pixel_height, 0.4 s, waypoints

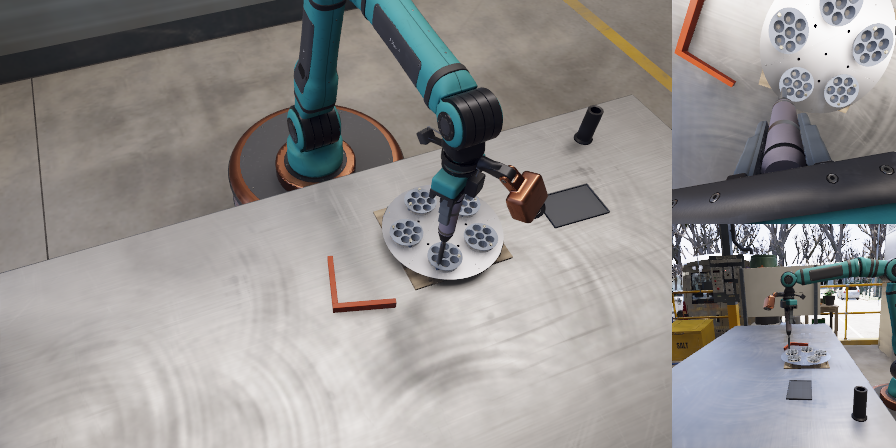R 215 835 700, 1 100 -3, 61 1 80, 32. Base. Camera 1046, 0 78 63, 100 0 0

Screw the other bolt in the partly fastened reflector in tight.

R447211211501500500468 B500500500
